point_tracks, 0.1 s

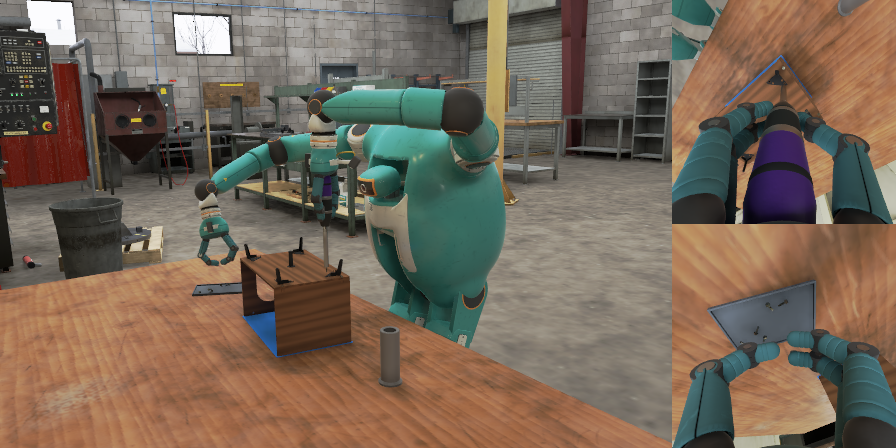R -350 126 1850, 21 98 -8, 97 -21 -9, 7, tips 0 -13 130, 12 11 131, -12 11 131. L -27 -25 1364, 0 98 22, -31 21 -93, 21, tips 0 19 144, 12 -19 146, -12 -18 146. Base. Camera 1319, -3 -98 -20
0: (212.5, 225.9, 1.860)
1: (215.6, 265.3, 1.851)
2: (224.2, 263.5, 1.849)
3: (0.000, -0.013, 0.130)
4: (0.012, 0.011, 0.131)
5: (-0.012, 0.011, 0.131)
10: (322.8, 158.5, 1.338)
11: (319.9, 213.7, 1.345)
12: (326.0, 210.3, 1.383)
13: (0.000, 0.019, 0.144)
14: (0.012, -0.019, 0.146)
15: (-0.012, -0.018, 0.146)
base: (0.000, 0.000, 0.000)

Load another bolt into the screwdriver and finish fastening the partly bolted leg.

0: (212.4, 235.6, 1.865)
1: (215.3, 274.9, 1.862)
2: (223.6, 273.3, 1.857)
3: (0.000, -0.012, 0.130)
5: (-0.012, 0.012, 0.131)
10: (322.3, 158.2, 1.338)
11: (320.6, 212.7, 1.352)
12: (324.5, 210.5, 1.376)
13: (0.000, -0.010, 0.129)
14: (0.012, 0.006, 0.135)
15: (-0.012, 0.002, 0.137)
